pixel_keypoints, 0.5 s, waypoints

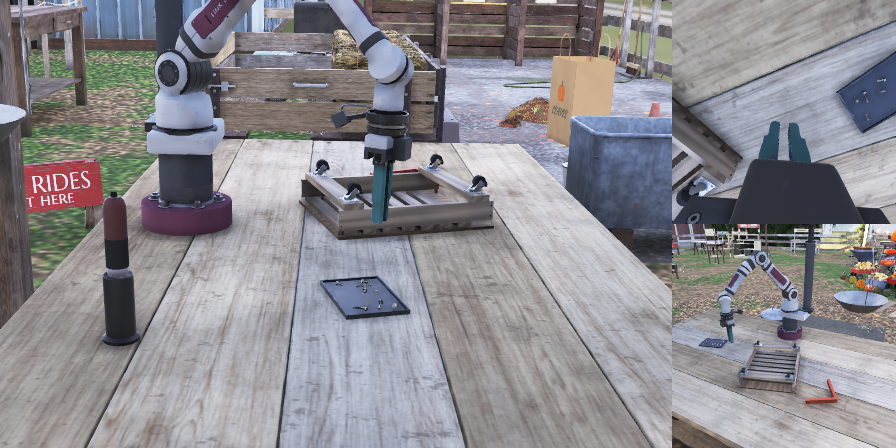R 73 -16 1457, -6 96 28, -45 22 -86, 10. Camera 475, 2 -96 -28

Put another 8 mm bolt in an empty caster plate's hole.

R502429416502538419499546416
